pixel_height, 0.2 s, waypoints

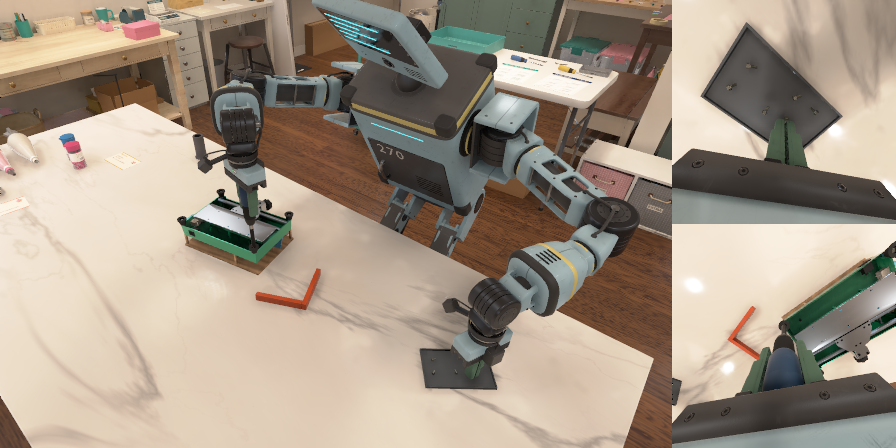R -205 611 872, -1 100 -1, -63 0 78, 34. L 292 812 561, 0 100 0, 89 0 46, 2. Base. Camera 827, 0 60 80, 100 -1 0

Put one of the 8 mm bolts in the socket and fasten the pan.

R248206217500500500466 L471370014500500500498
